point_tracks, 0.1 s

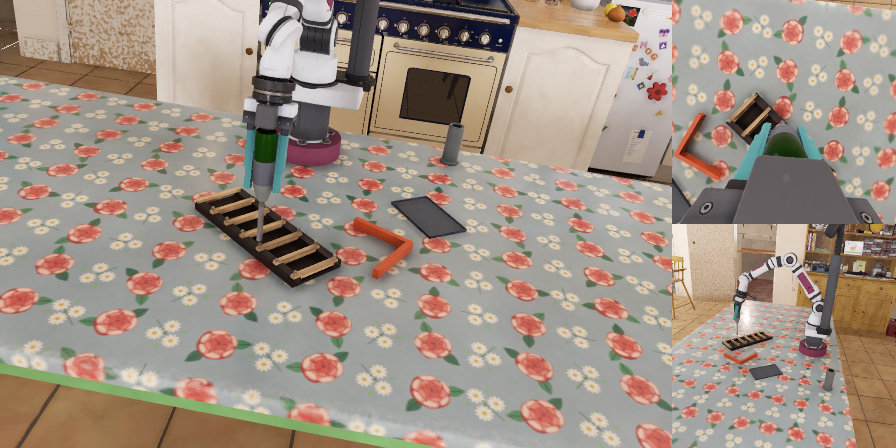R -123 -69 1033, -15 94 31, -98 -17 5, 37. Camera 644, 12 -85 -51
0: (269.7, 110.4, 0.996)
1: (278.3, 184.7, 1.032)
2: (244.9, 179.0, 1.034)

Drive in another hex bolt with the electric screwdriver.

0: (270.6, 111.2, 1.000)
1: (268.3, 183.4, 1.037)
2: (256.5, 181.3, 1.038)
